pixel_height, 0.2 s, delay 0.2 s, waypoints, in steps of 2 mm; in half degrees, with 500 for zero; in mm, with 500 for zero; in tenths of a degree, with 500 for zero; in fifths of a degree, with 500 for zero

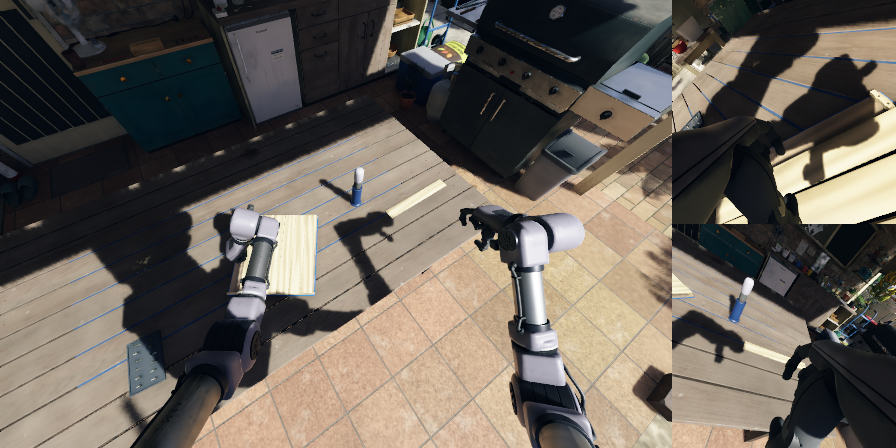R 384 609 319, -1 100 0, -19 0 98, 30, tips 16 15 108, 24 77 110, 5 43 74, -11 40 66, -27 38 60. L -306 796 344, 26 96 4, 95 -27 18, 30, tips 15 -15 109, 24 -78 109, 5 -44 74, -11 -40 66, -27 -38 59. Base. Head 0 60. Camera 1595, 0 87 50, 100 0 0

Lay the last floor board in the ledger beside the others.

R469233493500500500499t500500500i500500500m500500500r500500500l500500500 L248249410500501500501t500501500i500500500m500500500r500500500l500500500 B499500500
